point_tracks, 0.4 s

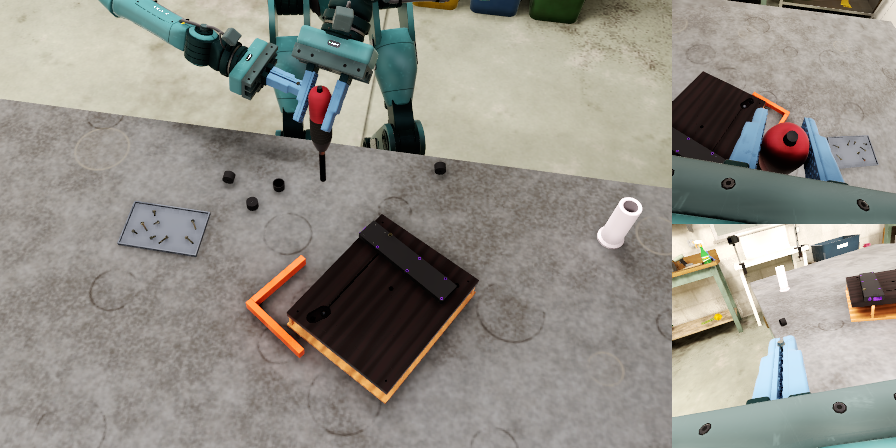R -69 -255 1282, 90 41 -11, -41 77 -49, 2. L -32 -153 991, -33 94 10, -91 -34 22, 34. Base. Camera 1830, 0 -54 -84
0: (241.6, 62.7, 1.296)
1: (300.9, 83.4, 1.287)
2: (295.9, 91.1, 1.277)
10: (340.0, 37.7, 0.979)
11: (296.2, 111.9, 0.996)
12: (329.7, 123.3, 0.985)
base: (0.000, 0.000, 0.000)

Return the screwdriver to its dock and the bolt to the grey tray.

0: (241.6, 62.9, 1.296)
1: (300.8, 83.7, 1.287)
2: (296.2, 90.9, 1.277)
10: (340.0, 36.9, 0.978)
11: (303.4, 113.6, 0.993)
12: (322.4, 120.1, 0.987)
base: (0.015, 0.008, 0.000)
